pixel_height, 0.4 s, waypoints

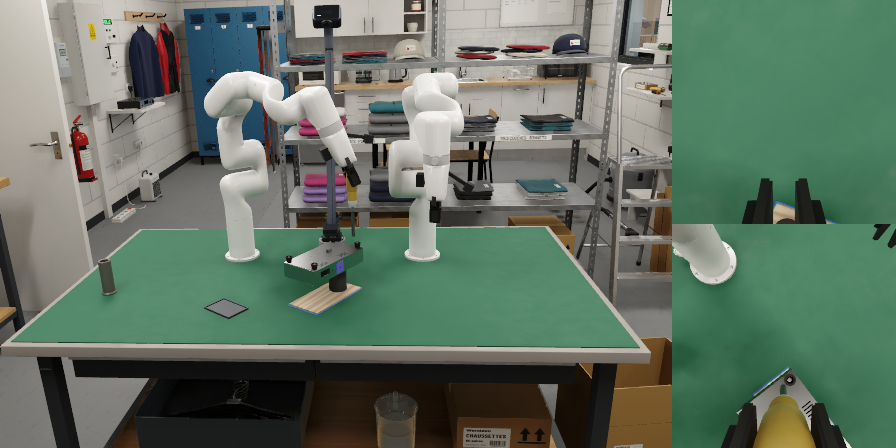R 32 430 1724, 36 93 8, 24 -1 -97, 35. L 272 528 1640, 0 100 0, -25 0 -97, 14. Camera 797, -1 32 95, 100 3 0

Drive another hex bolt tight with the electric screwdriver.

R351176367500500500465
